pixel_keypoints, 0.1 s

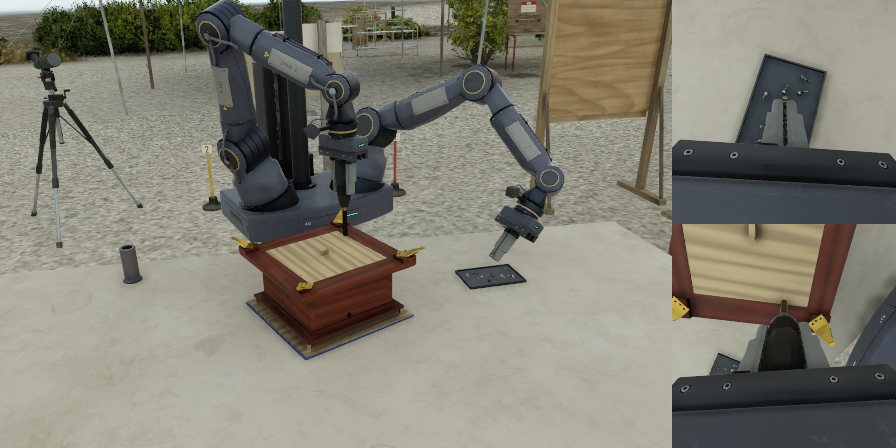R 18 -84 1280, 3 93 37, -72 -24 66, 31. L 399 78 1391, -57 82 6, -39 -33 86, 2. Base. Camera 659, -3 -93 -37

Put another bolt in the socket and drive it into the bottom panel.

R505369501513448504501444499 L686486500656544498660547502 B500500500
